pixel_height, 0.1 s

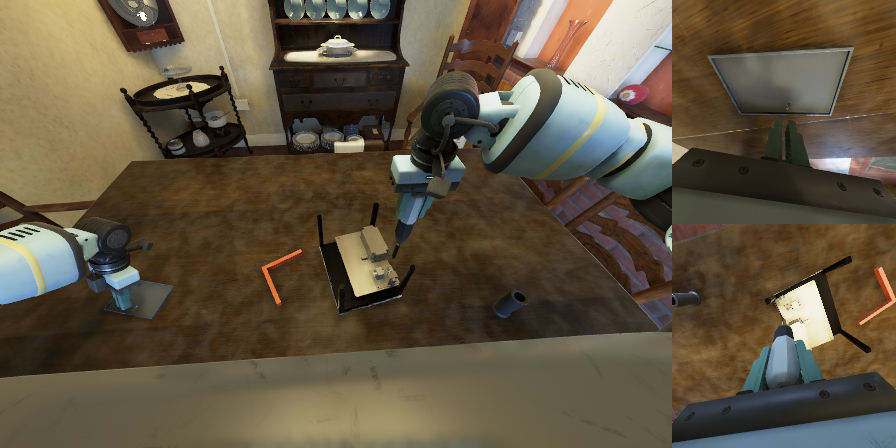R 155 340 320, 0 100 -1, -100 0 -6, 33. L -560 586 222, -19 90 -39, 89 0 -45, 6. Base. Camera 633, 0 77 64, 100 0 0

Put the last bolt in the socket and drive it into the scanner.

R409212289500500500490 L123302046500500500502 B500500500
